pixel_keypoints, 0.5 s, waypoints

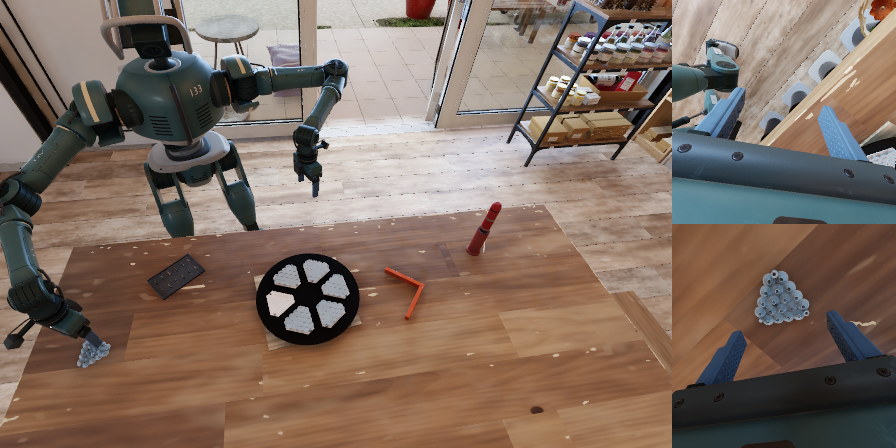R -655 288 919, -3 66 75, -95 -26 19, 92. L -98 -134 1260, -4 66 75, 57 63 -52, 84. Base. Camera 983, 4 -66 -75

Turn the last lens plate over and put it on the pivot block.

R217643511247701490238650530 L471402500 B500500500
